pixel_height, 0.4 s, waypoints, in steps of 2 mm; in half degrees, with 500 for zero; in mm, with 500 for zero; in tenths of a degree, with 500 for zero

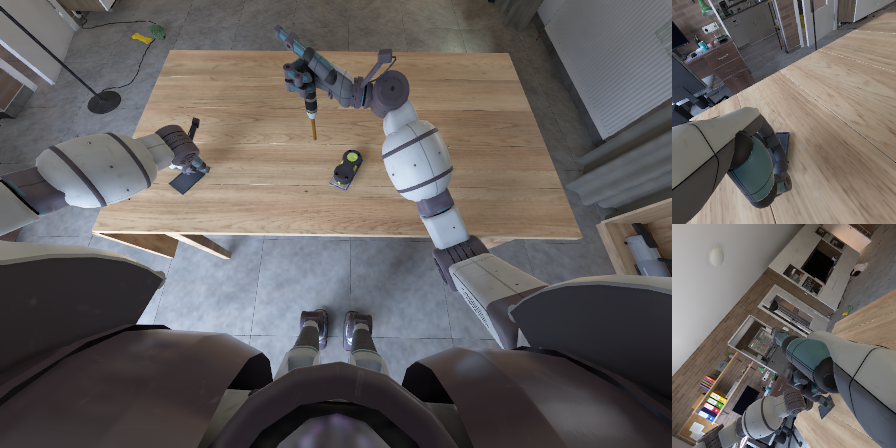R -126 347 451, -85 -5 -53, -53 -2 85, 0, tips 86 116 98, 32 46 79, 7 44 72. L -511 724 499, 16 97 16, 98 -14 -16, 0, tips 24 -49 133, 28 -65 135, 8 -55 83. Base. Camera 1503, 0 93 36, 100 0 0

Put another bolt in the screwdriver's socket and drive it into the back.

R277087578501500499500t498502501i500501496m500504497 L225160396514536464500t500497498i500502498m500500500
